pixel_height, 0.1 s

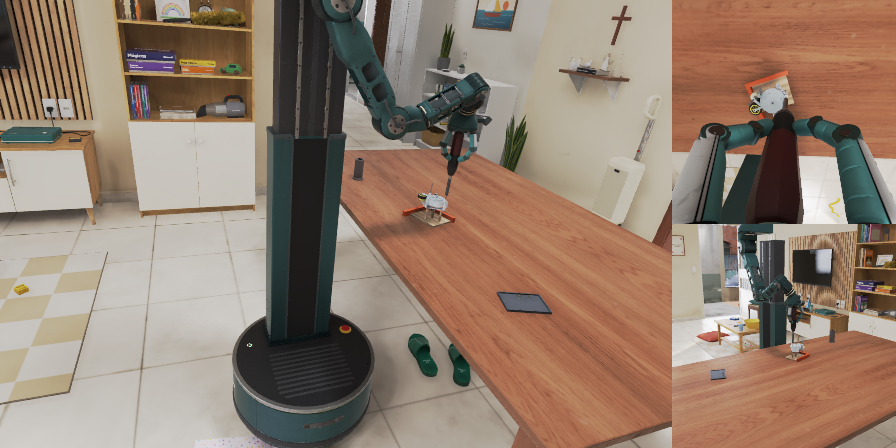R 419 383 1348, -2 100 3, -20 3 -98, 26, tips 0 -22 149, 17 10 149, -18 10 149. Base. Camera 627, 3 44 90, 100 -8 0

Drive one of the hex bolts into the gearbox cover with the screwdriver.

R454156244500500500485t499529482i484475485m522475481
